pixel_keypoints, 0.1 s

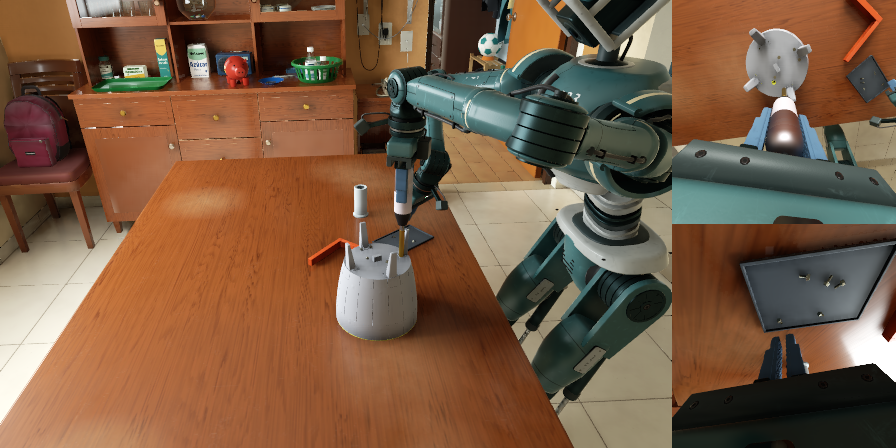R 199 -19 1424, -26 67 70, -71 36 -61, 8. L 135 -64 985, 3 87 48, 35 -46 82, 36. Base. Camera 716, -3 -88 -48

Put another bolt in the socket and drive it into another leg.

R584444500572485502564492498 L569365501568448486565455516 B500500500
